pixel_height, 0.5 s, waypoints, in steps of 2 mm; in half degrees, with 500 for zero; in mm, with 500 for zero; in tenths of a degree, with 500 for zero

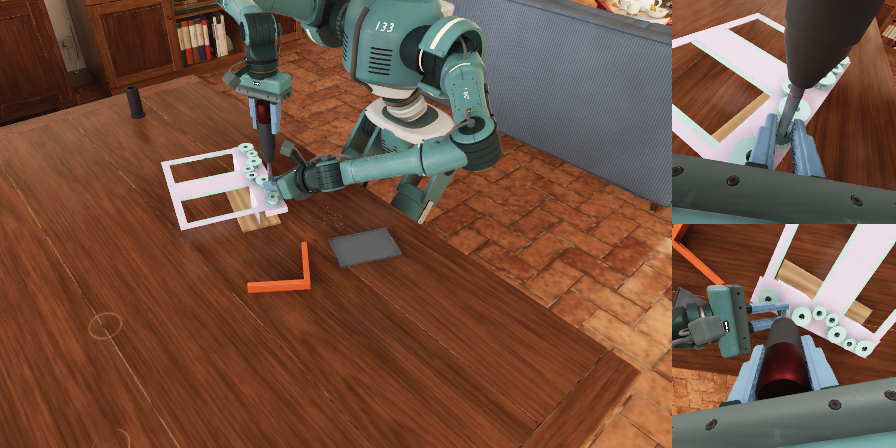R -143 543 998, 0 100 0, -90 0 44, 38. L -138 698 995, -68 49 55, 63 0 78, 17. Base. Camera 1554, 1 64 77, 100 -2 0

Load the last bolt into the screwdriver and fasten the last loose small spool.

R265125504500500500490 L271182428500500500500 B500500500
